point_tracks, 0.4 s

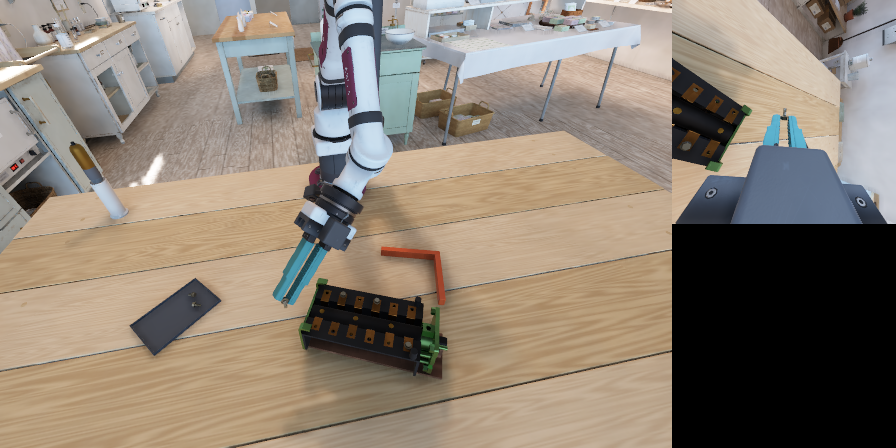R -75 105 461, -51 86 3, -74 -42 -53, 11. Camera 539, -4 -75 -66
0: (325.7, 223.9, 0.457)
1: (293.7, 295.4, 0.469)
2: (276.9, 289.4, 0.453)

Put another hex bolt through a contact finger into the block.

0: (352.0, 225.7, 0.477)
1: (314.5, 293.7, 0.473)
2: (309.3, 292.3, 0.455)
